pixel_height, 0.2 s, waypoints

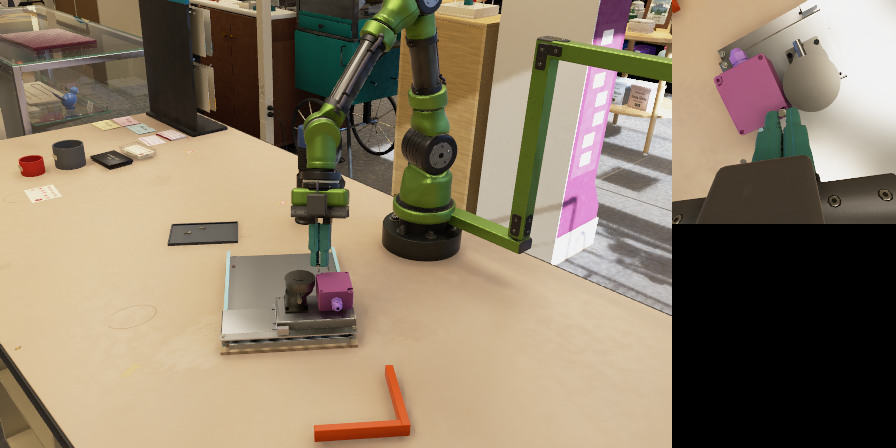R -18 555 1005, 0 93 -37, -99 6 14, 6. Camera 658, 1 44 90, 100 -2 0

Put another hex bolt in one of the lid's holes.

R319259101500500500494
